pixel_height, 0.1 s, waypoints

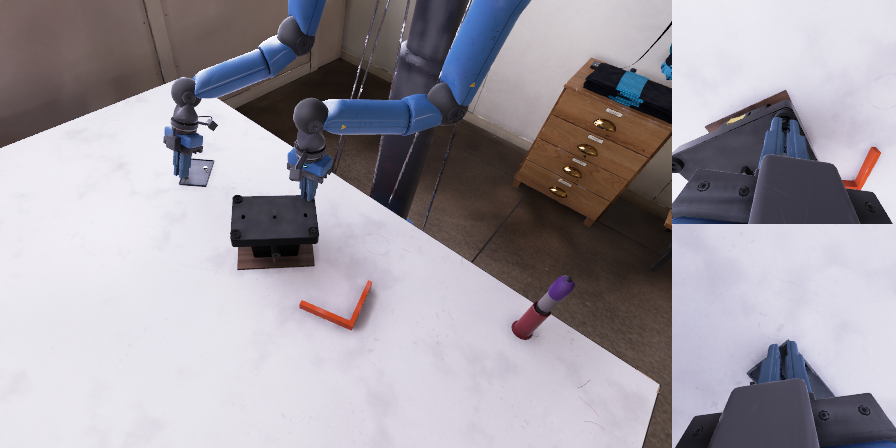R -366 791 857, -17 94 -30, -86 0 50, 9. L -6 712 723, 1 100 -1, 88 -1 -48, 7. Base. Camera 835, 7 75 66, 100 -9 0

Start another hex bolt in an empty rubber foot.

R180171043500500500501 L306192122501564500493 B500500500
